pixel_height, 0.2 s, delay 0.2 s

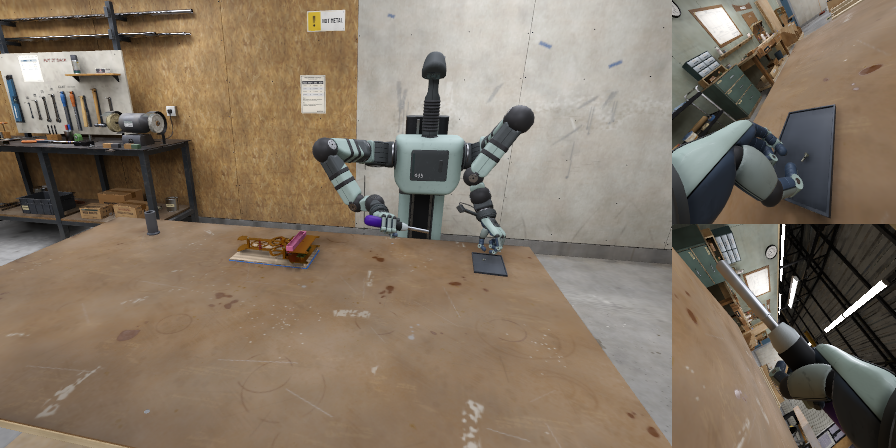R 164 433 1050, -5 69 -72, 25 -69 -68, 0, tips 29 53 87, 17 30 59, 5 30 58, -8 27 53. L 498 502 1097, -21 96 -17, -48 5 88, 6, tips 15 -26 91, 15 -52 91, 6 -36 62, -8 -34 56. Base. Camera 526, 0 34 94, 100 0 0

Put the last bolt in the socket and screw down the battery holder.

R388238094500500500500t499502499i501507488m501508489r500509493 L487252025500479500499t500500500i500500500m499500500r500500500 B500500500
